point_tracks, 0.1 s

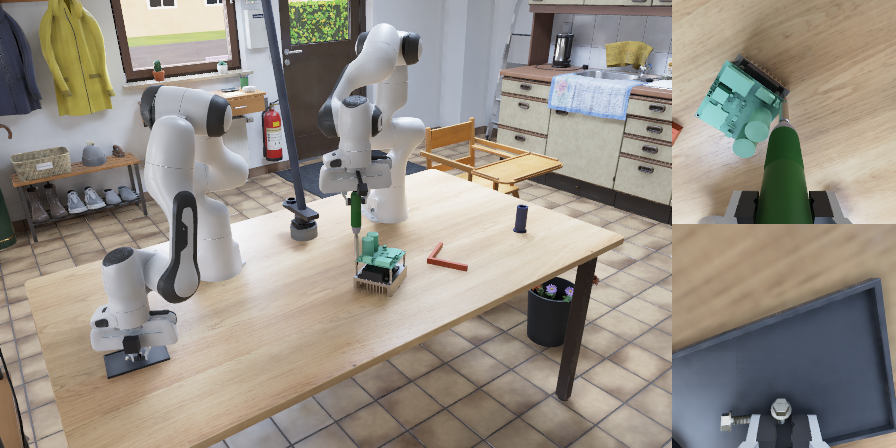R -488 327 1322, 3 91 41, 99 -7 10, 9. L 56 -67 1503, 3 91 41, -99 9 -14, 30. Camera 845, -3 -91 -41
0: (130.2, 313.9, 1.273)
1: (133.1, 355.0, 1.321)
2: (145.1, 353.9, 1.323)
10: (354.2, 158.6, 1.453)
11: (346.1, 200.2, 1.499)
12: (363.6, 198.6, 1.506)

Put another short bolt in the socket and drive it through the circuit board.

0: (130.3, 314.3, 1.273)
1: (133.1, 355.5, 1.321)
2: (145.3, 354.3, 1.324)
10: (354.2, 159.1, 1.454)
11: (351.3, 200.2, 1.502)
12: (358.4, 199.5, 1.505)
